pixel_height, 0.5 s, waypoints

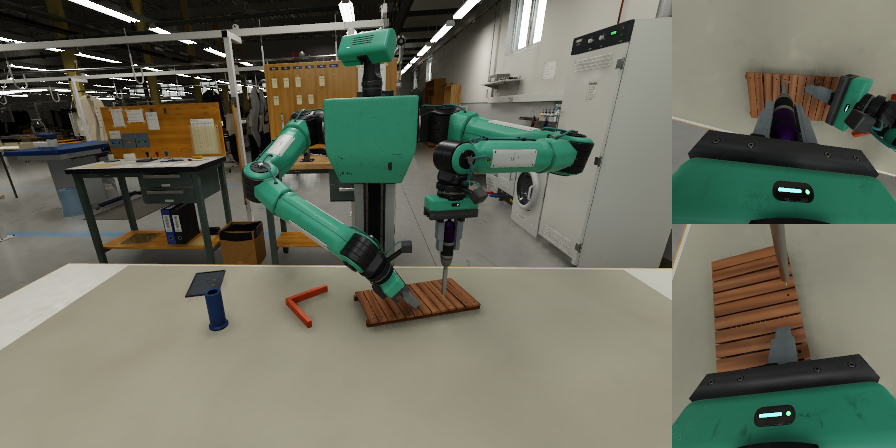R 182 477 724, 66 74 11, 17 -1 -99, 0. L 257 319 722, 0 100 0, -100 0 -8, 29. Base. Camera 515, -1 33 94, 100 4 0

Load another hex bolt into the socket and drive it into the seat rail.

R413303032500500500503 L446247188500500500471 B500500500
